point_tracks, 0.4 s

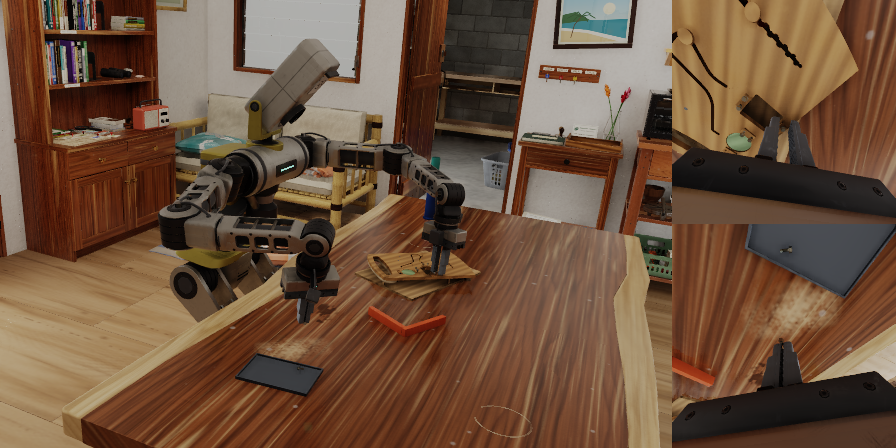R -69 196 1302, -16 81 56, -95 3 -32, 2. L 279 122 1667, -11 96 27, 70 27 -67, 14. Base. Camera 669, 6 -95 -31
0: (310.5, 272.1, 1.235)
1: (307.6, 315.0, 1.306)
2: (297.7, 315.8, 1.299)
10: (444.4, 225.7, 1.635)
11: (442.5, 269.9, 1.656)
12: (432.3, 265.9, 1.679)
base: (0.000, 0.000, 0.000)

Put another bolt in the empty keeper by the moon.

0: (346.4, 256.0, 1.323)
1: (338.4, 300.6, 1.382)
2: (332.1, 302.9, 1.368)
10: (445.2, 219.9, 1.635)
11: (443.5, 264.1, 1.655)
12: (433.0, 260.3, 1.678)
